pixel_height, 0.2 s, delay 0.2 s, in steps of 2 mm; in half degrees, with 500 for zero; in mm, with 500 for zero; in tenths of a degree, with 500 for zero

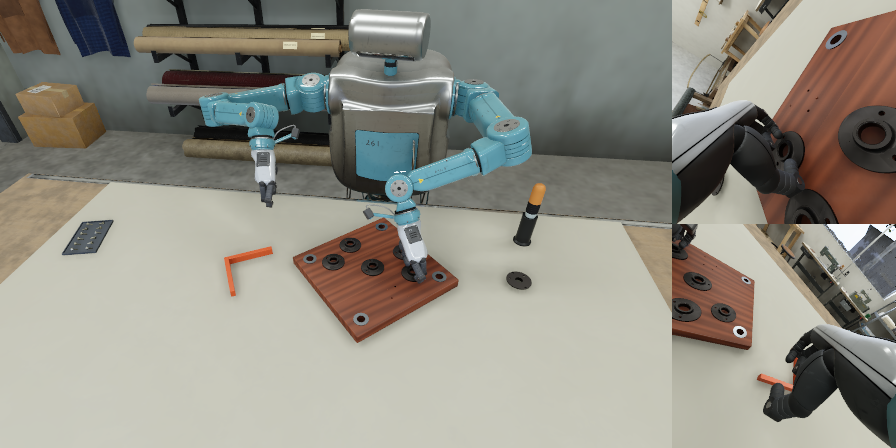R -193 646 904, 0 100 0, -1 0 -100, 23, tips 16 20 106, 17 73 108, 6 44 74. L 171 764 737, 10 99 4, -30 -1 95, 23, tips 17 -20 107, 17 -73 108, 6 -43 74. Base. Camera 1550, -2 63 78, 100 3 0

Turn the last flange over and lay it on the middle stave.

R271200452500500500501t500500500i500500500m500500499 L414265406500502501501t500500500i500500500m500500501 B500500500
